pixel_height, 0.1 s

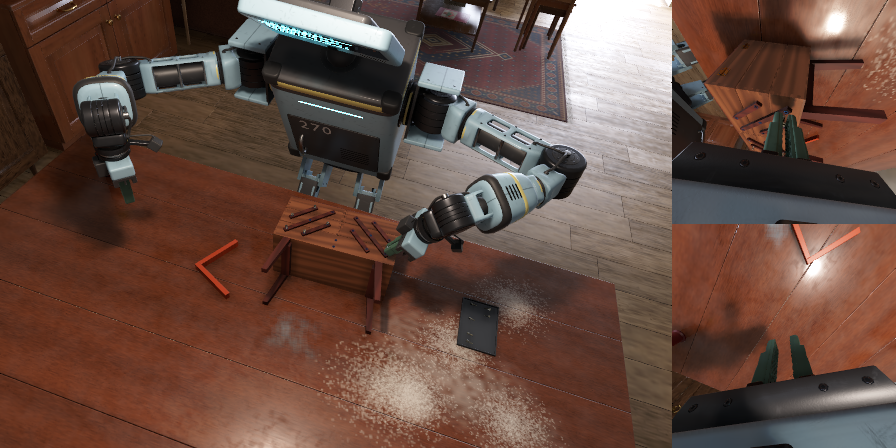R -406 783 791, 0 100 0, 51 1 -86, 18. L 211 838 724, -43 86 27, -42 7 -91, 6. Base. Camera 1019, 7 73 69, 100 -9 0

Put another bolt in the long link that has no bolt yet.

R126193236 L390249178500500500494 B500500500
